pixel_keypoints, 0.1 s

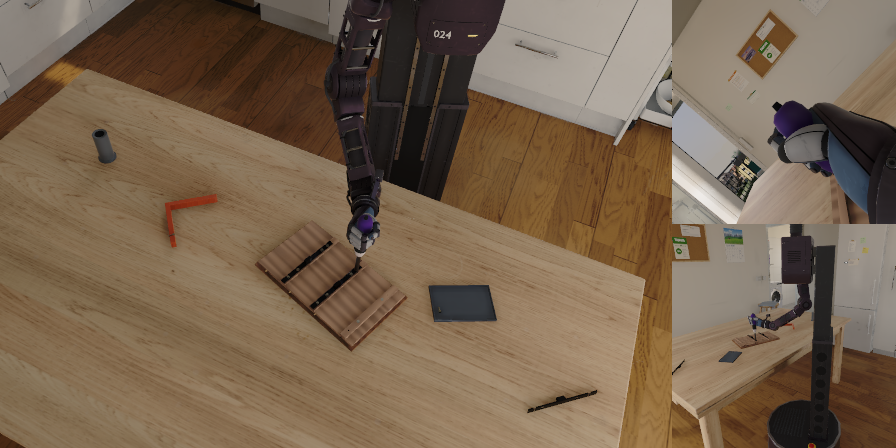R 89 44 1269, 56 60 -57, -83 32 -46, 0, tips 31 52 87, 16 29 63, 5 27 62, -7 24 58, -18 24 54. Base. Camera 1208, 6 -62 -79

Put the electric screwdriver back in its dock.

R508481503543527502536532502t498510494i500509478m500512485r499512486l500509485 B500500500
